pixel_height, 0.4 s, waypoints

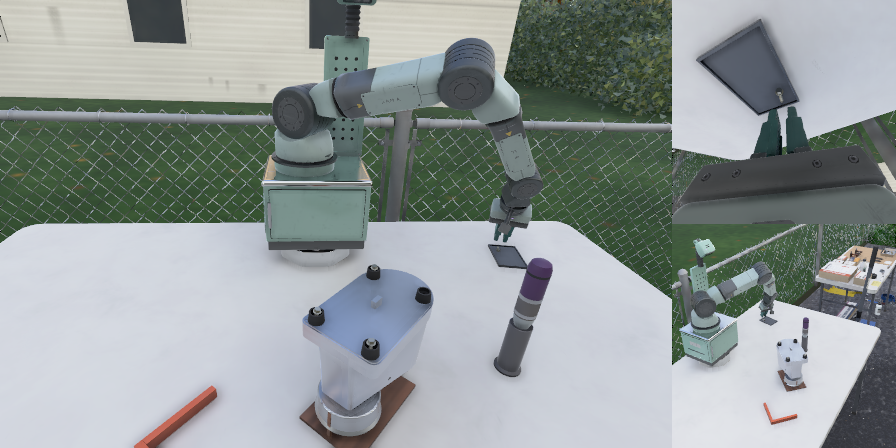R 490 501 948, 13 91 40, -94 -1 33, 13. Camera 551, 2 45 89, 100 -4 0

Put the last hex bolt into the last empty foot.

R498243021500501499500
